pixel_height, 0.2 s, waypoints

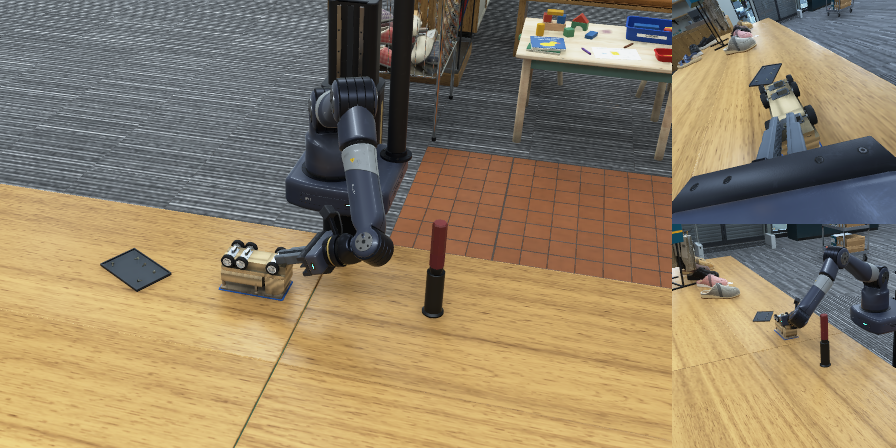R -107 1022 1516, -85 37 37, 40 -1 92, 10. Base. Camera 1120, 0 53 85, 100 -1 0

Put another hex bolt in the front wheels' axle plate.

R283254104500500500500 B500500500
